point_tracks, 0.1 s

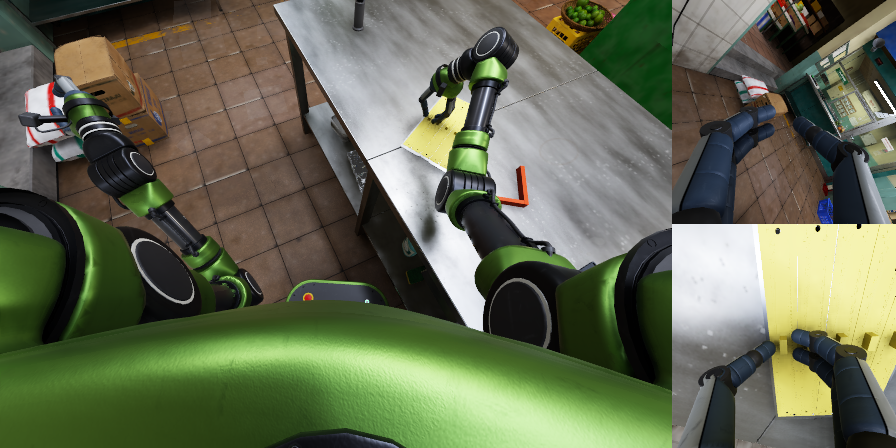R 315 -359 773, 0 36 93, 82 53 -21, 18, tips 0 -18 145, 12 17 147, -12 16 147. L -571 -252 491, -83 -43 35, 24 -85 -47, 19, tips 0 19 145, 12 -18 147, -12 -18 147. Base. Camera 1378, 0 -36 -93
0: (446.8, 80.2, 0.661)
1: (425.6, 111.5, 0.777)
2: (435.9, 116.5, 0.770)
3: (0.000, -0.018, 0.145)
4: (0.012, 0.017, 0.147)
5: (-0.012, 0.016, 0.147)
10: (88.5, 117.9, 0.449)
11: (58.9, 91.9, 0.482)
12: (64.8, 112.4, 0.500)
13: (0.000, 0.019, 0.145)
14: (0.012, -0.018, 0.147)
15: (-0.012, -0.018, 0.147)
base: (0.000, 0.000, 0.000)

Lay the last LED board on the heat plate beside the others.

0: (449.1, 75.9, 0.650)
1: (427.0, 108.2, 0.766)
2: (437.7, 113.4, 0.758)
5: (-0.012, 0.017, 0.147)
10: (88.6, 118.0, 0.449)
11: (58.9, 92.0, 0.482)
12: (64.8, 112.6, 0.500)
13: (0.000, 0.018, 0.145)
14: (0.012, -0.017, 0.147)
